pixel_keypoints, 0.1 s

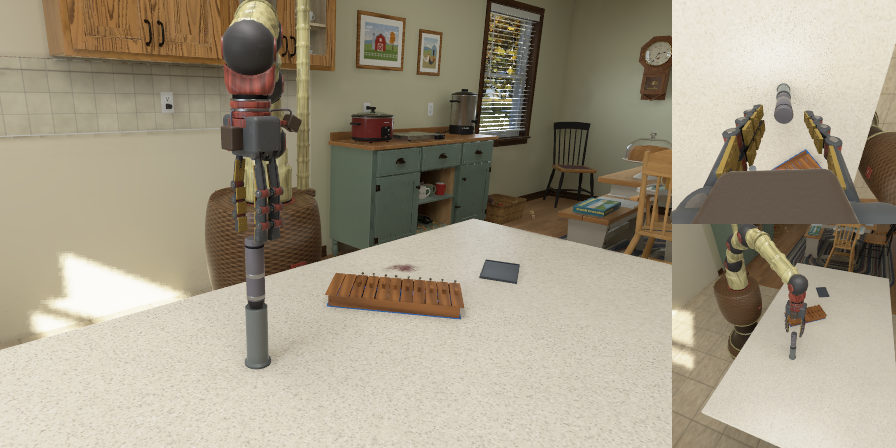R -138 1 786, -2 96 27, -70 -21 68, 62. Base. Camera 474, 2 -96 -27

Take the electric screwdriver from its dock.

R417433515
